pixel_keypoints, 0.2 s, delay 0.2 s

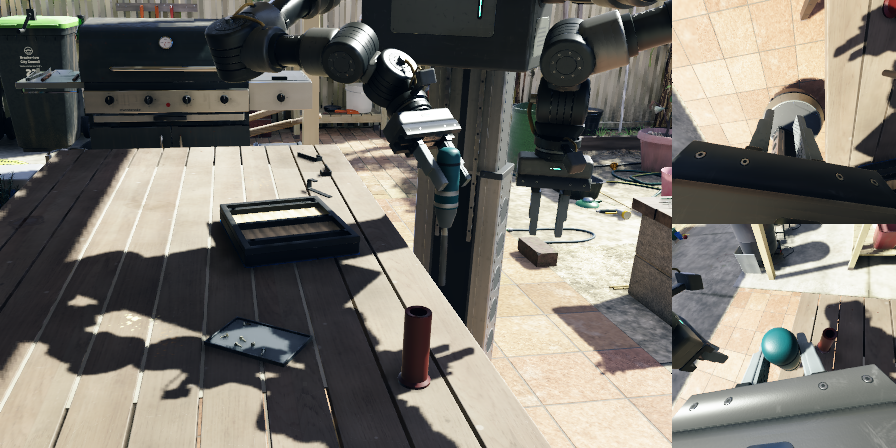R 174 -69 982, 41 82 -40, -84 16 -52, 36. L 344 6 1062, -1 94 34, -97 -9 21, 28. Base. Camera 543, 2 -94 -34

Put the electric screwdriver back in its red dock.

R573340502614429492603431511 L713397499688501499718505499 B500500500
